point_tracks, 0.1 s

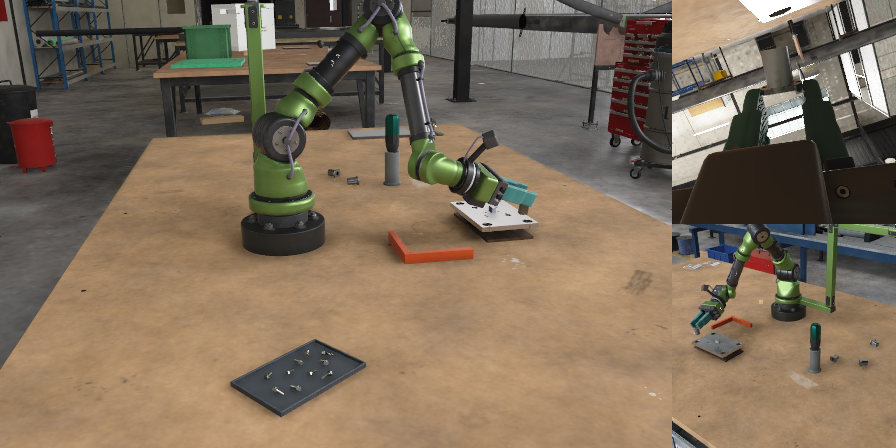R 368 -58 1238, 92 23 33, -20 -45 87, 29. Camera 1199, -2 -95 -32
0: (471.0, 178.0, 1.199)
1: (528.6, 198.6, 1.217)
2: (517.1, 188.2, 1.260)

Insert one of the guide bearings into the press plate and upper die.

0: (474.2, 181.3, 1.210)
1: (528.0, 197.5, 1.241)
2: (523.6, 192.3, 1.258)
